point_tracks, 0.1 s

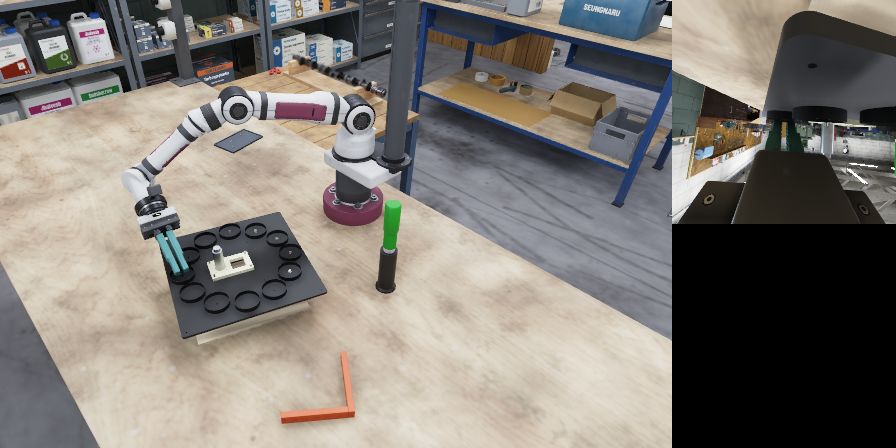R -333 94 1029, 50 81 -32, 83 -33 45, 6. Camera 810, 1 -79 -61
0: (157.7, 221.6, 1.067)
1: (173.1, 269.1, 1.023)
2: (185.1, 264.5, 1.035)

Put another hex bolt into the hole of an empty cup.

0: (157.9, 222.3, 1.068)
1: (173.5, 269.7, 1.024)
2: (185.1, 265.3, 1.036)
